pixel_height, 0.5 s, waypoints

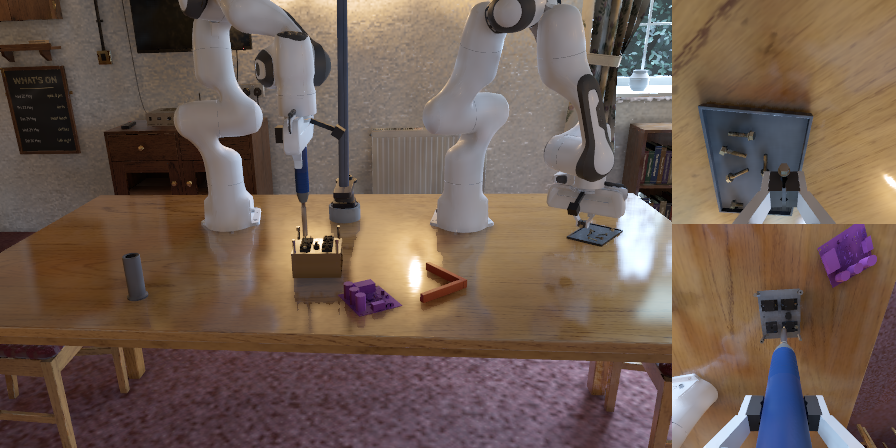R -95 299 1290, 0 100 1, -11 1 -99, 32. L 669 546 1469, 0 100 0, -76 0 65, 3. Camera 585, -1 34 94, 100 4 0

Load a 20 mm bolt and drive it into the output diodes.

R299160284500500500468 L582222039500500500497
